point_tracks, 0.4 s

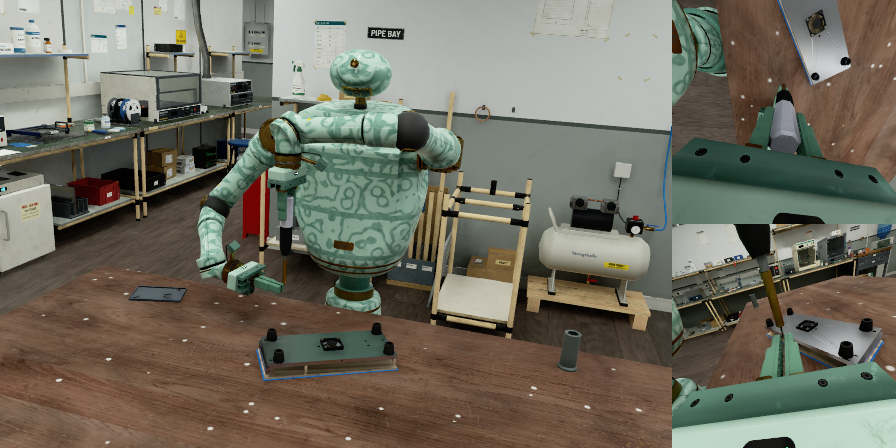R -152 165 1606, 89 25 -39, -45 23 -86, 5. L -124 -25 1540, -5 96 28, -44 23 -87, 29. Base. Camera 1515, 5 -96 -29
0: (238.4, 273.4, 1.653)
1: (278.9, 285.0, 1.617)
2: (273.9, 288.1, 1.595)
10: (286.8, 165.7, 1.506)
11: (280.3, 215.2, 1.519)
12: (290.4, 210.8, 1.562)
base: (0.000, 0.000, 0.000)

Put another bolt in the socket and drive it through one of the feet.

0: (220.2, 262.5, 1.672)
1: (260.0, 278.5, 1.646)
2: (254.2, 280.1, 1.617)
10: (294.7, 158.8, 1.483)
11: (289.1, 208.7, 1.500)
12: (297.1, 205.3, 1.534)
